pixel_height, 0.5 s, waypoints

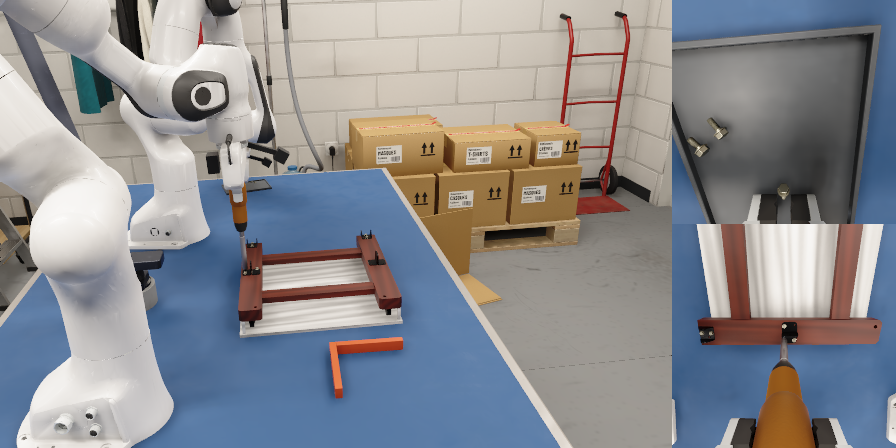R -208 383 1121, 3 100 -1, 12 -2 -99, 35. L -331 603 1829, 0 100 0, 26 0 -97, 8. Camera 618, -1 38 93, 100 3 0

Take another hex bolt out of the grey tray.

R237193230501500500465 L239183016500500500501
